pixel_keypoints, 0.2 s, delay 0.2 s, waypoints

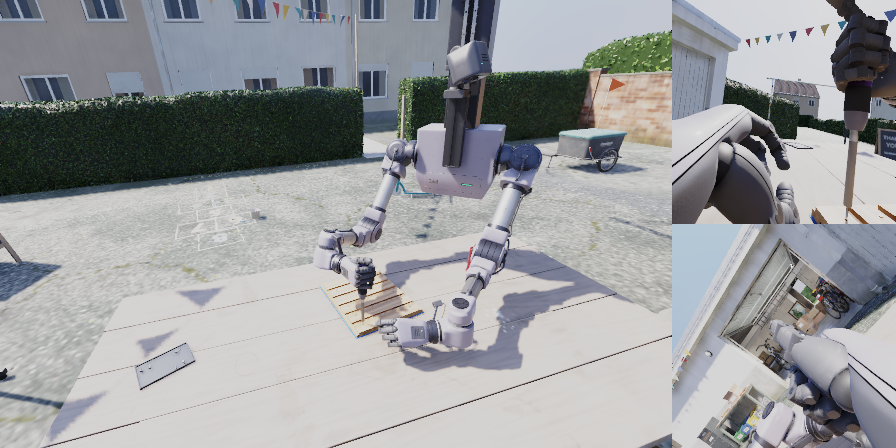R 143 132 911, 99 -4 -13, -11 36 -93, 0, tips 65 95 80, 21 35 64, 5 32 59, -11 30 56, -27 40 69. L 133 313 916, -71 28 64, 70 27 66, 3, tips 15 -33 108, 22 -60 109, 5 -43 74, -11 -40 66, -27 -38 60. Base. Camera 734, -5 -91 -41

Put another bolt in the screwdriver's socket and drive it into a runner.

R507566499546563501547568501t499501500i500503497m500504498r500502497l500500499 L578649500546654503539653496t500500500i500500500m500500500r500500499l500500499 B499500500
